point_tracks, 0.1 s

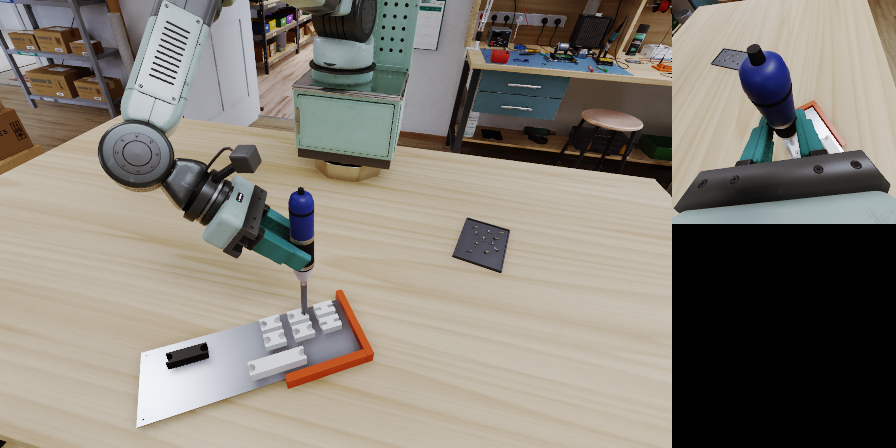R -51 35 490, 77 49 40, 2 61 -79, 32. Camera 1247, 3 -79 -61
0: (220.0, 204.5, 0.442)
1: (299.2, 236.3, 0.511)
2: (297.0, 261.6, 0.470)

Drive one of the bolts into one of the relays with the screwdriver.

0: (220.2, 206.0, 0.444)
1: (298.6, 244.8, 0.500)
2: (297.7, 254.6, 0.484)
